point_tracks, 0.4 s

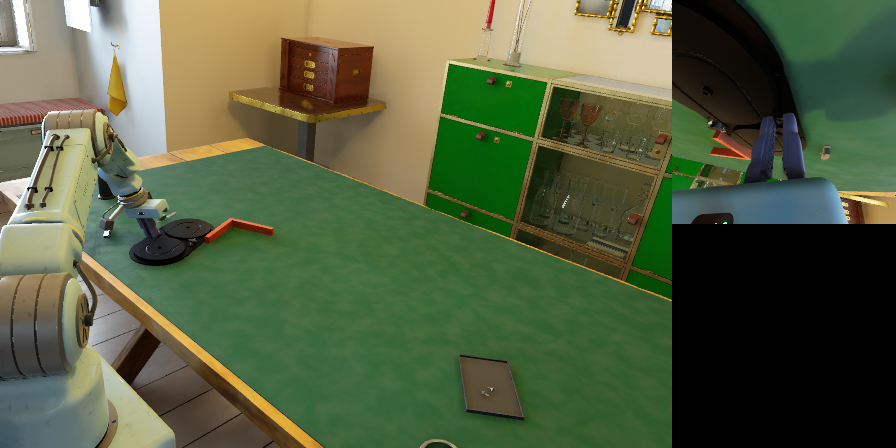R -474 19 1342, 20 82 53, -93 -1 37, 10. Base. Camera 640, 8 -91 -42
0: (129.0, 190.2, 1.278)
1: (153.2, 230.7, 1.336)
2: (143.8, 230.6, 1.348)
base: (0.000, 0.000, 0.000)

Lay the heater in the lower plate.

0: (128.1, 181.9, 1.269)
1: (152.5, 223.1, 1.327)
2: (143.0, 223.0, 1.339)
